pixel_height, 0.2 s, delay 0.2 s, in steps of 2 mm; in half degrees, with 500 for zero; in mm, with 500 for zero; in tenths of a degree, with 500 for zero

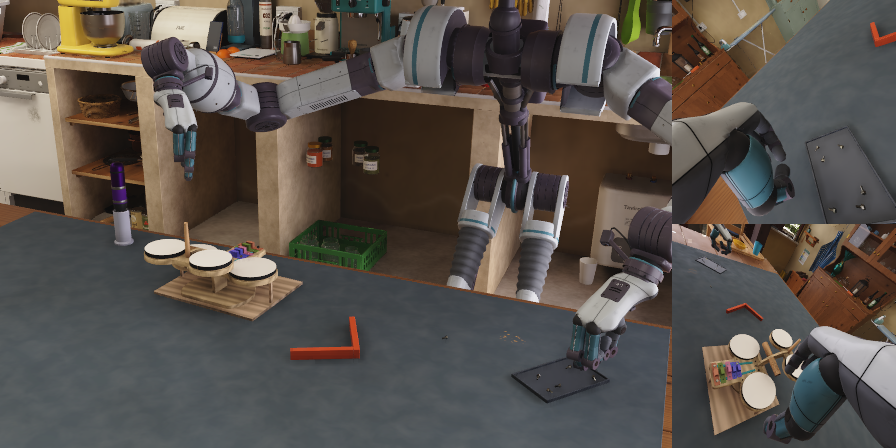R -335 526 1690, 0 100 -1, 27 -1 -96, 49, tips 24 11 153, 21 106 155, 9 54 93. L 444 716 1159, 0 100 0, 78 0 63, 0, tips 24 -44 134, 27 -72 136, 9 -54 93. Base. Camera 1547, 0 37 93, 100 0 0

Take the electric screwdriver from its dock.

R161158509501558501501t498500500i500500500m500501499 L592366415500500500500t500500500m500500500 B500500500
